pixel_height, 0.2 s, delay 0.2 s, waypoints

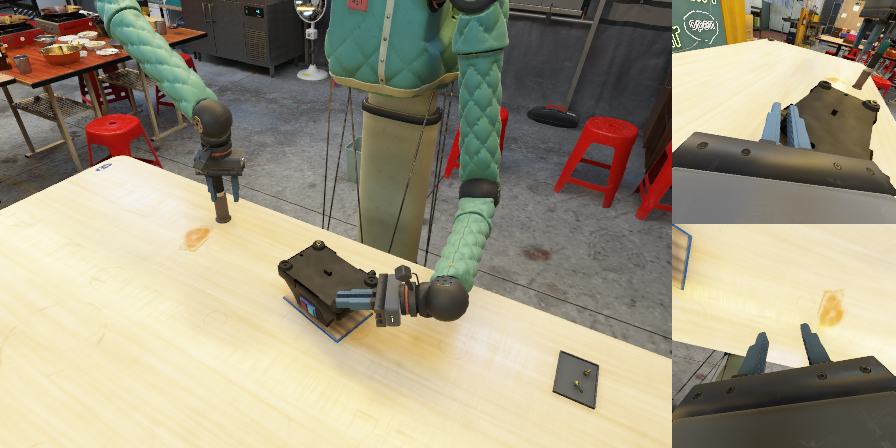R -273 615 933, 0 100 0, -100 0 0, 46. L 25 670 633, -97 19 16, 17 6 98, 11. Camera 797, 1 60 80, 100 -2 0

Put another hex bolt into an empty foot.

R224195182 L342299127501500499506
